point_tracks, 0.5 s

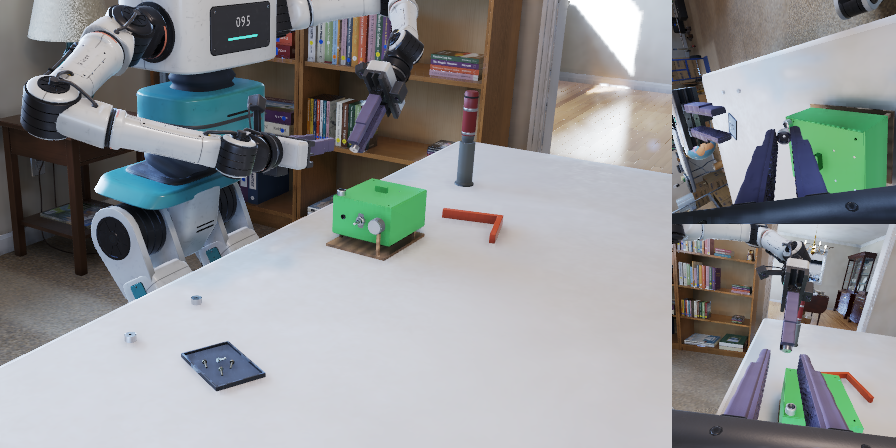R -33 -154 1627, 51 -16 84, 86 20 -48, 34. L 43 -165 1742, -41 82 -39, 31 53 79, 17. Camera 615, 3 -94 -34
0: (282.3, 147.5, 1.526)
1: (305.9, 139.8, 1.640)
2: (329.9, 144.2, 1.614)
10: (379.5, 96.5, 1.789)
11: (358.8, 147.0, 1.756)
12: (353.6, 136.0, 1.727)

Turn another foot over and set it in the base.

0: (249.8, 156.0, 1.458)
1: (270.4, 177.0, 1.574)
2: (294.8, 182.1, 1.549)
10: (375.7, 96.4, 1.755)
11: (368.5, 154.5, 1.779)
12: (364.1, 154.2, 1.762)
